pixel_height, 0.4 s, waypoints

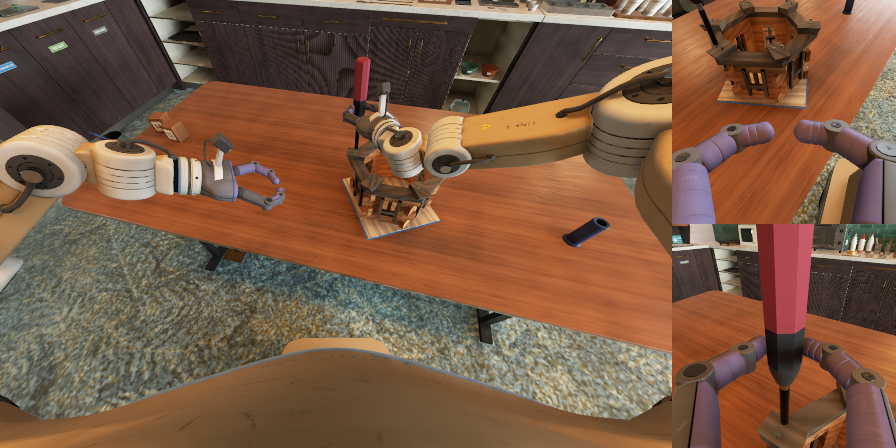R 60 297 561, -28 15 95, 96 3 28, 23, tips 0 -20 145, 0 20 146. L -112 337 329, 79 50 36, 41 0 -91, 15, tips 0 16 130, 0 -15 130. Base. Head 0 55. Camera 605, 0 82 57, 100 0 0

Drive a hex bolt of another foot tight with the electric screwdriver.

R359109304499500500485t500525488i500462479 L281185269i500500500 E500500
